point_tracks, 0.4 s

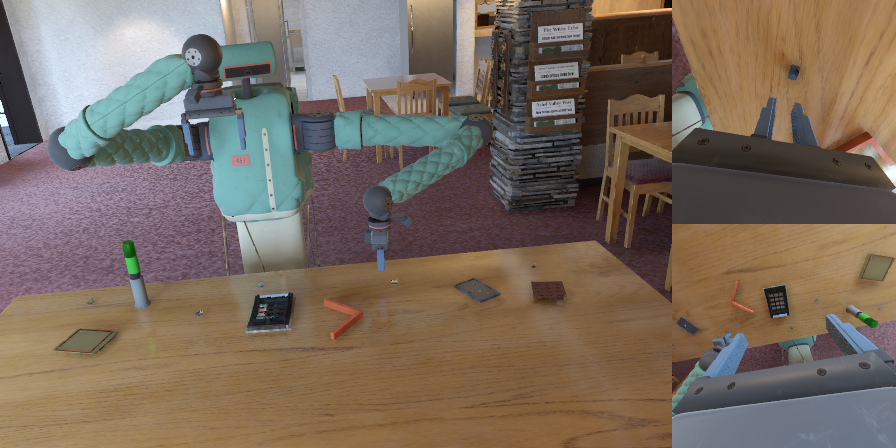R -279 -182 1283, 8 92 38, -100 10 -2, 110. L 140 124 1670, 8 92 38, -11 39 -91, 22. Base. Camera 828, -8 -92 -38
0: (207.9, 94.2, 1.237)
1: (244.0, 143.1, 1.285)
2: (188.9, 148.2, 1.282)
10: (378.8, 227.4, 1.624)
11: (380.4, 266.4, 1.651)
12: (380.9, 260.1, 1.690)
base: (0.000, 0.000, 0.000)

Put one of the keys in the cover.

0: (207.9, 93.3, 1.236)
1: (244.0, 142.3, 1.284)
2: (188.8, 147.3, 1.281)
10: (379.1, 233.7, 1.633)
11: (380.0, 272.5, 1.659)
12: (381.8, 266.2, 1.697)
